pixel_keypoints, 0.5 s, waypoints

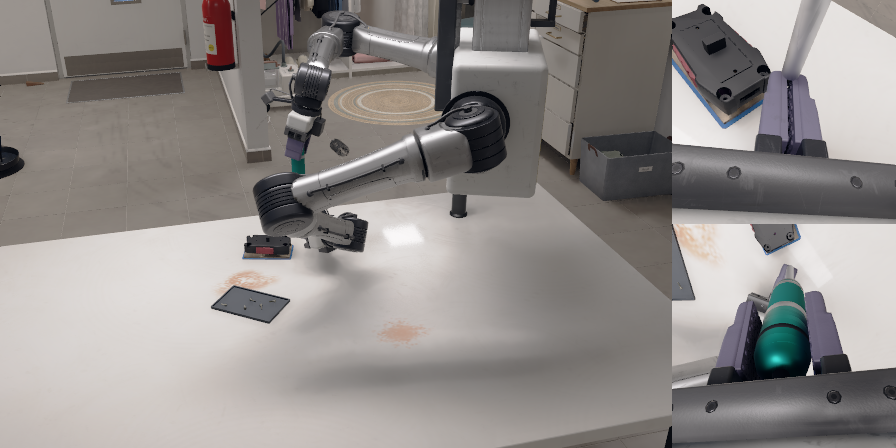R -92 -173 1794, -23 83 51, 29 -44 85, 32. L -77 15 1878, -64 -5 77, 74 -33 59, 2. Base. Camera 948, -2 -89 -46

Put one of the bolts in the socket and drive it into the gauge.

R472318503459391507460386492 L499512500470506499465509501 B500500500
